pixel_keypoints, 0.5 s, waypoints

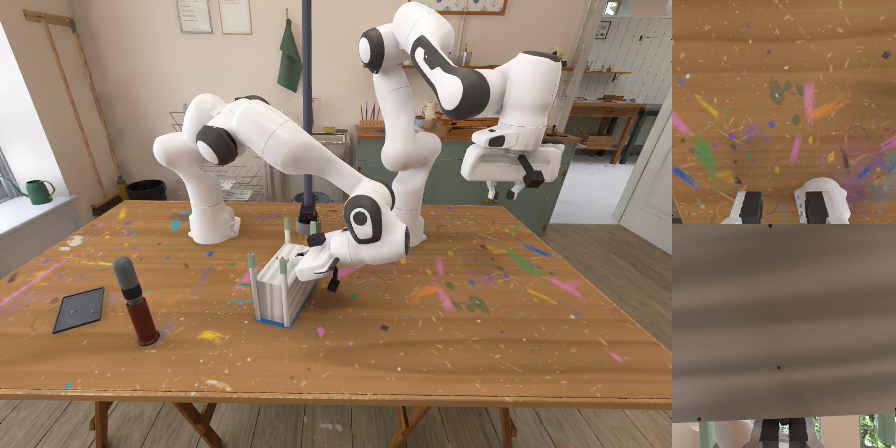R -93 87 819, -90 17 39, -31 37 -87, 6. L 384 -70 722, -2 89 45, -100 -2 0, 27. Camera 591, 1 -89 -45

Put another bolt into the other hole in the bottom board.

R505545507465547498462552506 L679375500
